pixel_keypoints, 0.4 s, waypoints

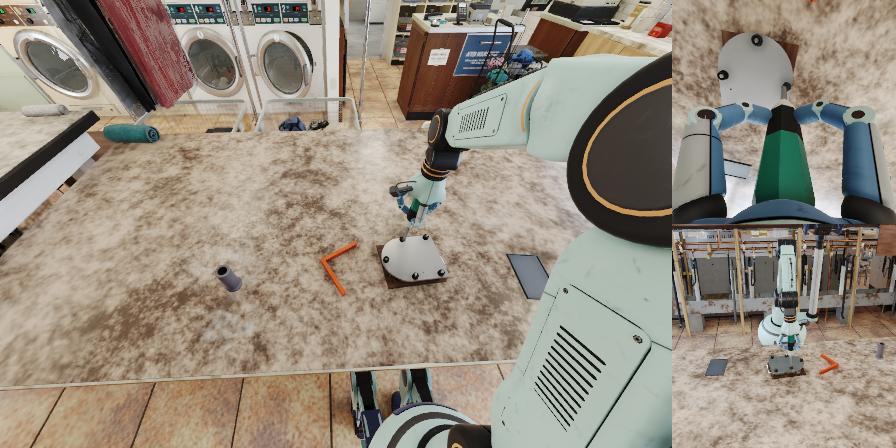R 216 -20 625, -4 64 77, 23 -75 63, 29, tips 0 -23 132, 19 9 132, -19 12 131. Base. Camera 639, 0 -62 -78

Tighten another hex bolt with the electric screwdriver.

R590440505576495512576483497t500518488i474486478m524486480 B500500500
